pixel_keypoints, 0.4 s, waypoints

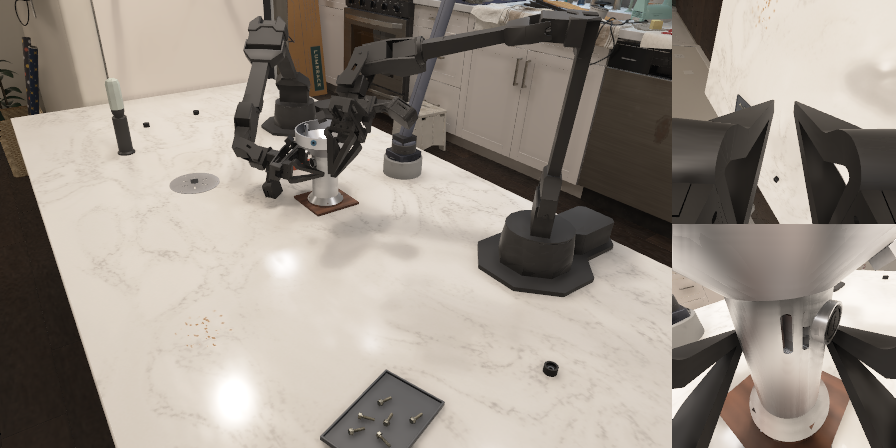R -28 -125 1192, 95 26 -20, -30 48 -82, 60. L -1 -94 904, -26 96 -12, 24 19 95, 16. Camera 565, 0 -87 -49

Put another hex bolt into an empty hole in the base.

R438398500491407498481426502 L515353443502461438507455435
